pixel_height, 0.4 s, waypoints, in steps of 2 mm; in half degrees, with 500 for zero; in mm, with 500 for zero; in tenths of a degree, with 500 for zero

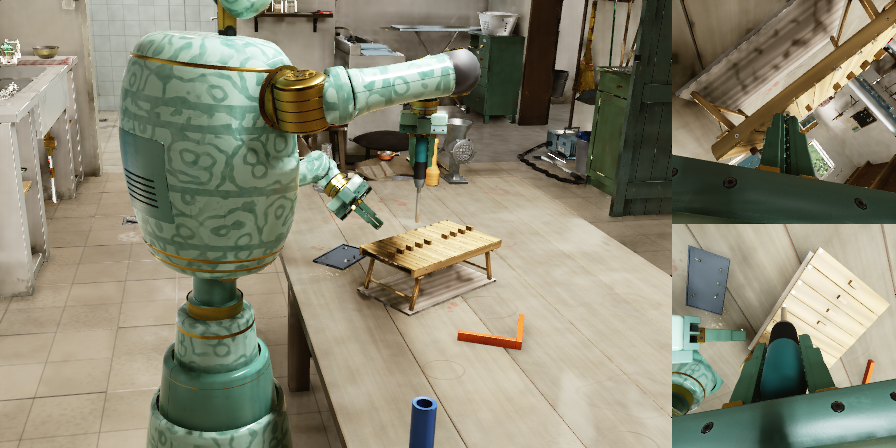R 218 453 1731, 0 100 1, 100 0 -5, 31. L 116 608 1705, 71 52 -47, 67 -72 21, 2. Base. Camera 1507, 1 34 94, 100 -2 0

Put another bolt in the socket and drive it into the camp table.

R420160527500500501469 L374221449432464543502
